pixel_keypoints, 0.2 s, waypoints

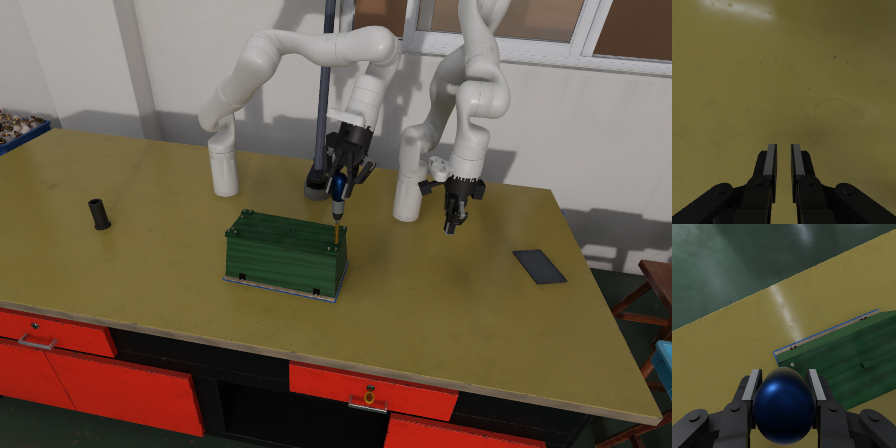R 8 -86 953, -29 93 23, -81 -36 46, 35. L 282 0 1024, -5 82 57, 0 -57 82, 11. Camera 809, 5 -82 -58

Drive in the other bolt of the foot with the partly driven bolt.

R519372507511452509495443504 L623435500
